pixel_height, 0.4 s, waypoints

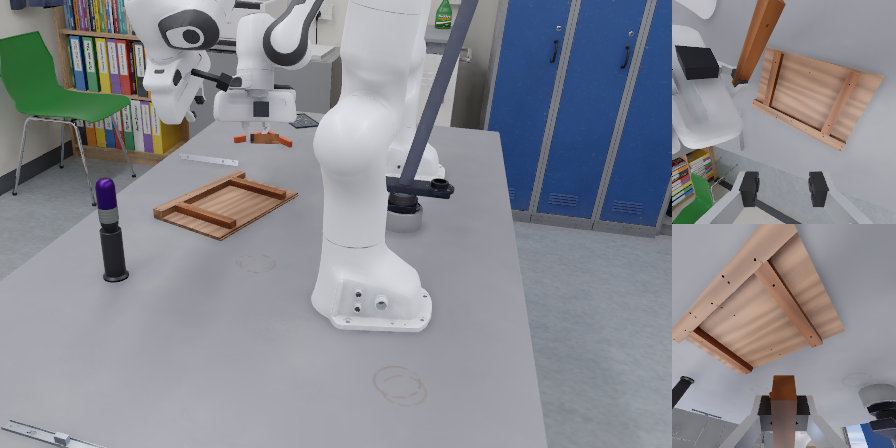R -172 473 1440, 4 95 -31, 91 9 40, 16. L -288 370 1309, 22 88 41, -19 45 -87, 42. Camera 632, 2 44 90, 100 -5 0

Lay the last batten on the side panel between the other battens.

R222116198463468512484 L205074319524486474500
